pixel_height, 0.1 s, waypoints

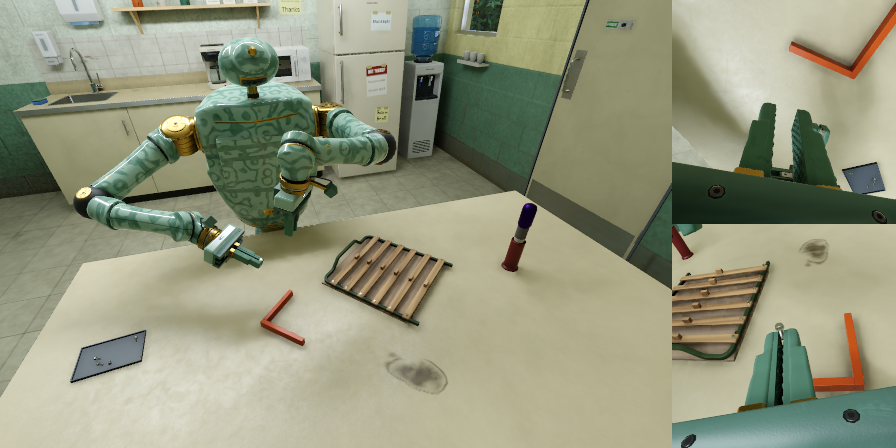R -220 533 636, 89 37 -28, -32 4 -95, 2. L -129 453 667, -19 98 8, -32 1 -95, 15. Base. Camera 692, -2 55 83, 100 3 0

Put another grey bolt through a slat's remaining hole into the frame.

R271252174493496485503 L282233233499499500500 B500500500
